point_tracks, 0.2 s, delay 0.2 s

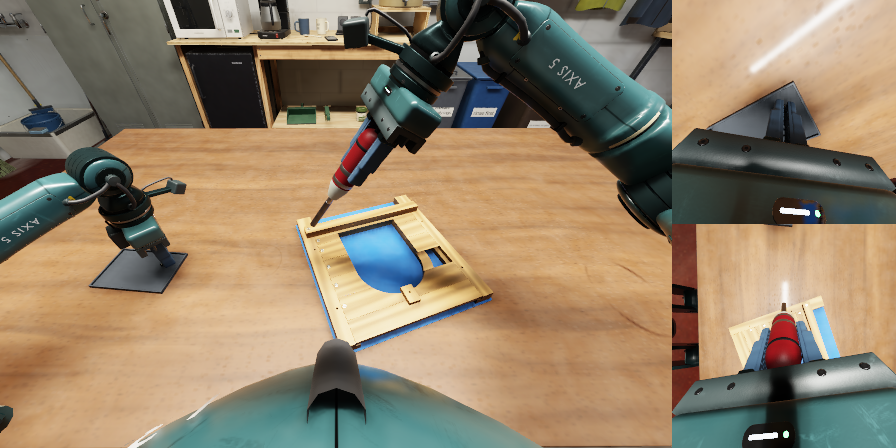R 26 -82 362, -50 62 60, -20 -76 62, 34. L -351 72 516, 0 72 70, 67 51 -53, 4. Base. Head 0 44. Camera 425, 0 -72 -69
0: (409.3, 88.1, 0.291)
1: (357.9, 178.3, 0.346)
2: (348.8, 155.3, 0.379)
10: (133.1, 215.0, 0.433)
11: (167.5, 261.4, 0.510)
12: (163.9, 254.6, 0.522)
base: (0.000, 0.000, 0.000)
head: (0.001, 0.767)

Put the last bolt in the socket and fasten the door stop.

0: (409.6, 87.2, 0.290)
1: (354.9, 170.1, 0.356)
2: (351.5, 161.5, 0.368)
10: (130.7, 216.3, 0.432)
11: (165.4, 261.9, 0.510)
12: (162.4, 256.2, 0.521)
